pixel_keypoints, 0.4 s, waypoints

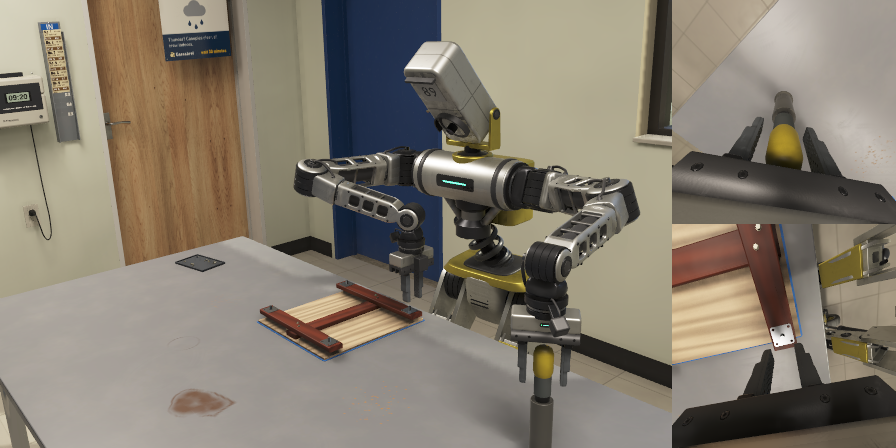R 195 181 1773, 5 95 29, 79 -22 57, 30. L 357 262 1195, 5 96 29, -96 -4 27, 56. Base. Camera 1529, -5 -96 -29

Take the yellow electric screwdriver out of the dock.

R574538500 L707636502682727501727735501 B500500500
